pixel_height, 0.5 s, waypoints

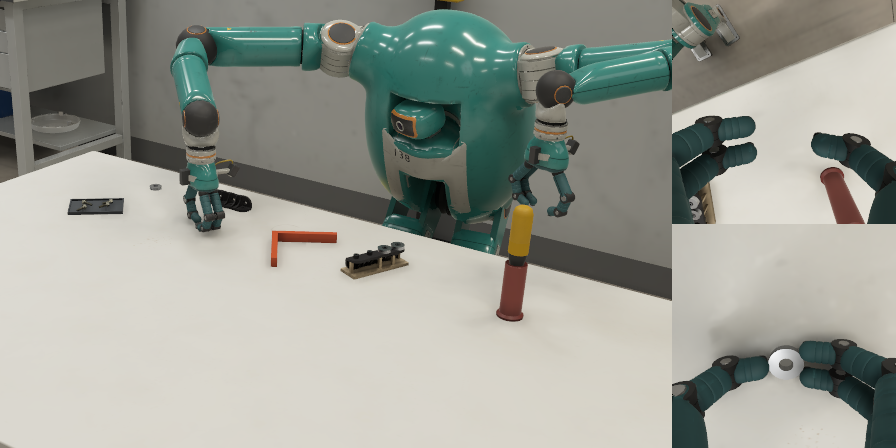R -243 771 1815, 0 100 0, 57 0 -82, 22, tips 0 -20 130, 12 19 131, -12 19 131. L 417 643 1663, 0 100 0, 58 0 -81, 41, tips 0 29 129, 12 -29 131, -12 -28 131. Base. Camera 772, 2 38 92, 100 -5 0

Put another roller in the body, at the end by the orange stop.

R201225002500500500496t500500499i500495498m500494499 L539210129500500500501t500501501i500500500m500500500
